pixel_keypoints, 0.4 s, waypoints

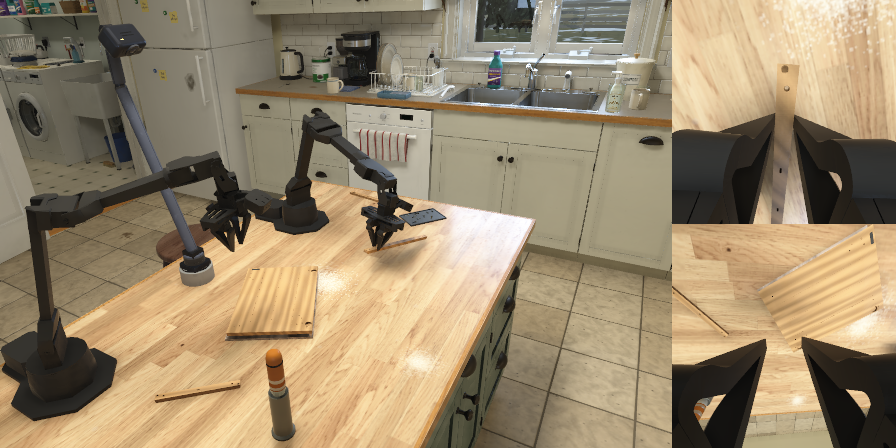R -230 46 1119, 12 86 49, 42 -50 76, 32. L 127 66 1471, -11 92 37, -63 -35 69, 14. Camera 784, -5 -90 -44

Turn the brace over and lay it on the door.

R391458507404532511414512511 L554445476532498456539503462
